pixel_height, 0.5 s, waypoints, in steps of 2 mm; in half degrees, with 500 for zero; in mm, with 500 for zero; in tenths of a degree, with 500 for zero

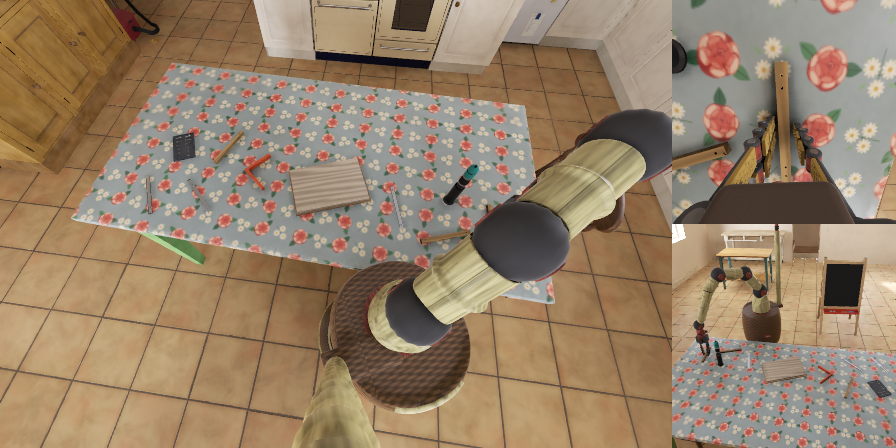R 622 941 408, 0 100 1, 100 0 -7, 28. Base. Camera 1724, 0 91 40, 100 0 0

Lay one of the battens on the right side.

R494225391500500500472
